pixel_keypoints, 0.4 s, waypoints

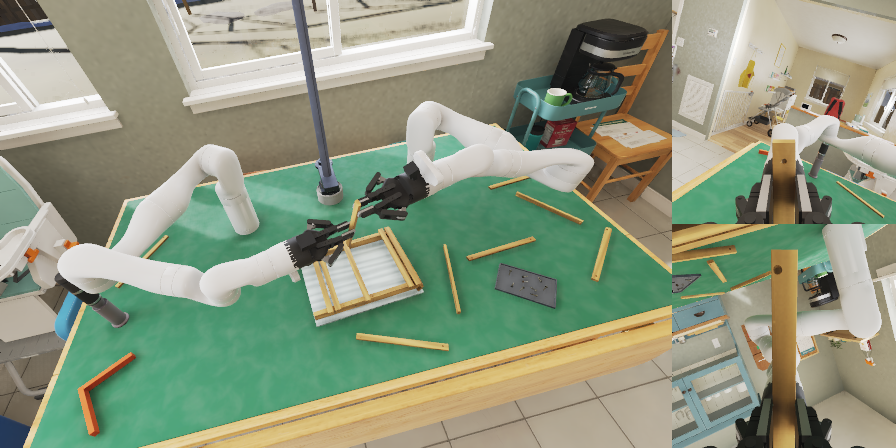R 19 19 758, 88 -39 25, -46 -80 37, 15. L 67 -39 692, -89 39 -26, -46 -81 37, 15. Camera 795, -10 -69 -72

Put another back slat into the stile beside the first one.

R463540500512524494501495506 L572444500527468496530478504
